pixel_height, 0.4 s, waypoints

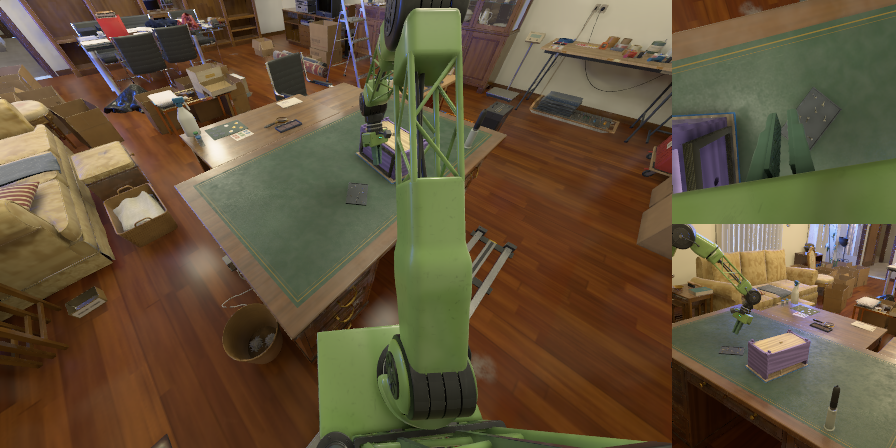R 181 582 818, 17 90 -40, -73 -16 -66, 11. Base. Head -5 50. Camera 737, 0 77 64, 100 0 0

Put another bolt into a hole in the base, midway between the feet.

R362180104470481455500 B500500500
